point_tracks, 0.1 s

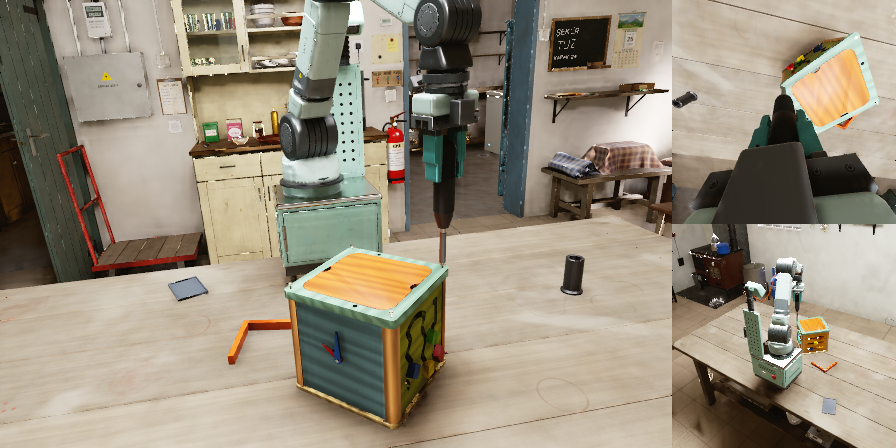R 174 -85 735, 6 94 35, -86 23 -46, 35. Camera 536, -6 -94 -33
0: (444.6, 93.1, 0.693)
1: (455.5, 167.2, 0.748)
2: (430.1, 173.1, 0.722)

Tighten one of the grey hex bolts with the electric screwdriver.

0: (444.3, 94.5, 0.694)
1: (452.7, 169.2, 0.745)
2: (431.8, 173.8, 0.725)
